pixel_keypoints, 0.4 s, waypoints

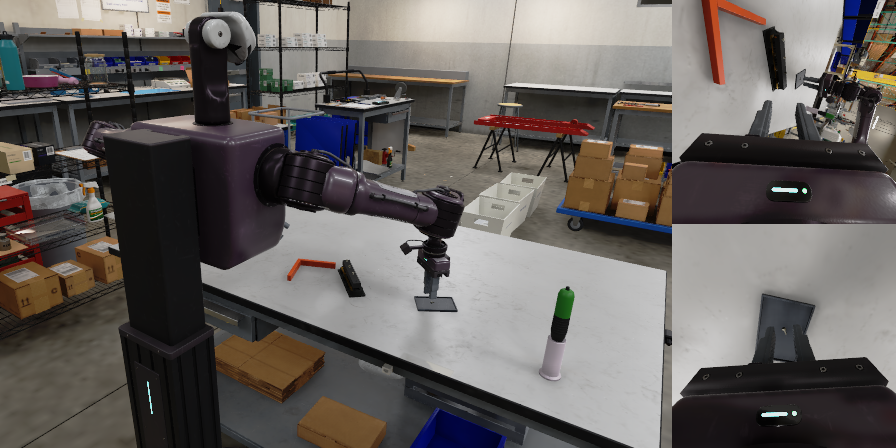R 273 198 1420, -2 94 35, -29 -34 90, 24. L -166 20 1504, 85 53 7, 52 -78 -36, 32. Base. Camera 719, 2 -94 -35

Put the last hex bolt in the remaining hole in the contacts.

R596544499595605499590595499 L412477500450498500442518500 B500500500
